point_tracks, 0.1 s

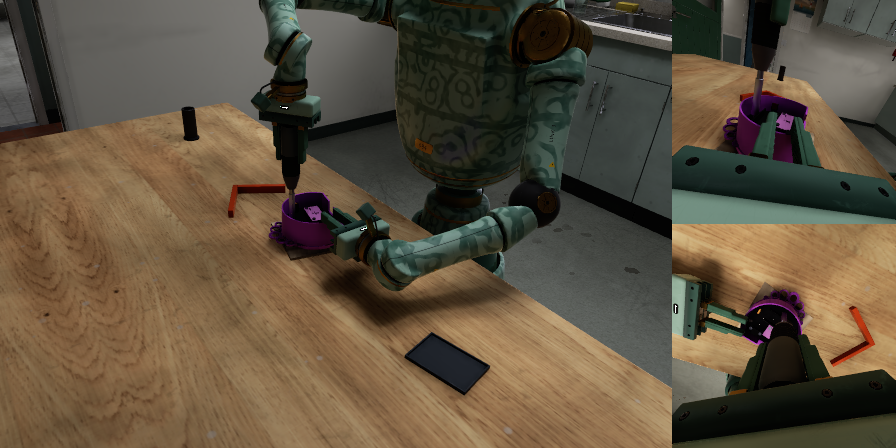R -90 -139 1095, -2 86 52, -94 -19 28, 37. L -9 -16 1123, -58 -43 69, 82 -28 50, 19. Base. Camera 649, 2 -86 -52
0: (288.4, 95.6, 1.033)
1: (303.2, 156.1, 1.087)
2: (277.1, 151.7, 1.103)
10: (366.7, 242.0, 1.040)
11: (338.6, 212.7, 1.133)
12: (322.9, 218.0, 1.113)
base: (0.000, 0.000, 0.000)

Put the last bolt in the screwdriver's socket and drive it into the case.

0: (288.2, 96.6, 1.033)
1: (300.7, 156.6, 1.089)
2: (279.2, 153.0, 1.102)
10: (366.8, 242.3, 1.040)
11: (338.8, 213.2, 1.134)
12: (323.1, 218.5, 1.114)
